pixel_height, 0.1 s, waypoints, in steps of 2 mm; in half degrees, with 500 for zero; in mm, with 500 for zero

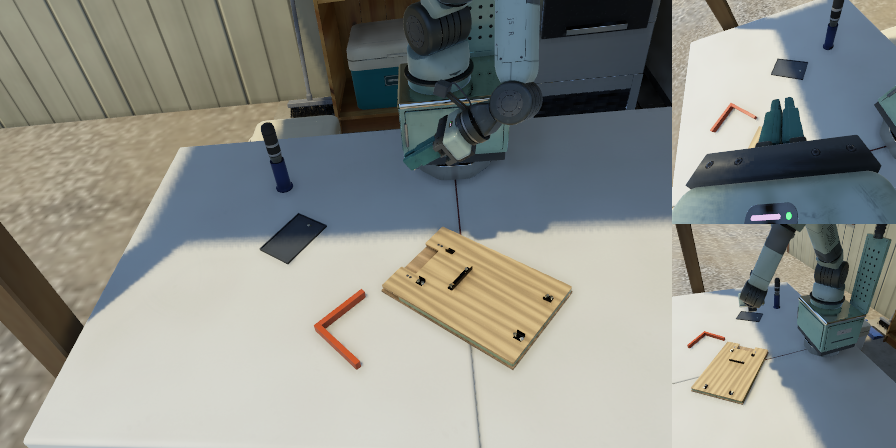R 47 630 854, -80 57 21, 26 0 97, 6. Camera 1654, -11 67 74, 99 16 0

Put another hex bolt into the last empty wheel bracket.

R424165507501473508498
